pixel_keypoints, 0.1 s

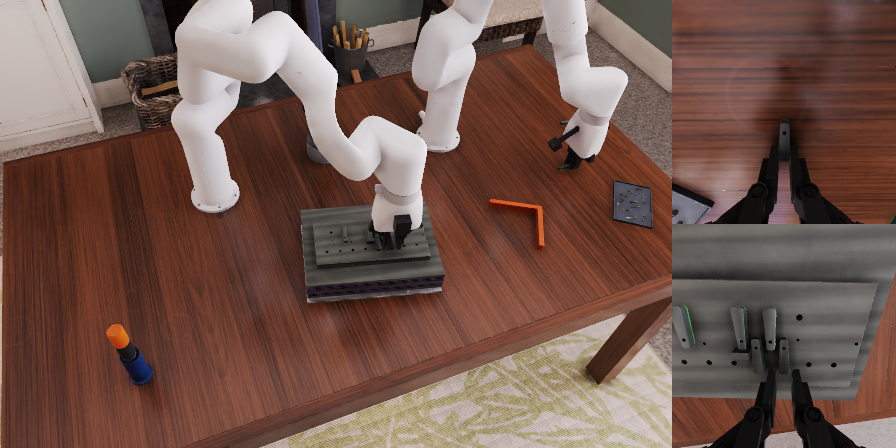R 128 32 1239, -1 64 77, 99 -8 9, 16. L 660 -180 1548, -1 64 77, -34 -72 60, 11. Camera 1861, 1 -64 -77

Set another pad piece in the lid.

R562465499 L750351498733398496737405501
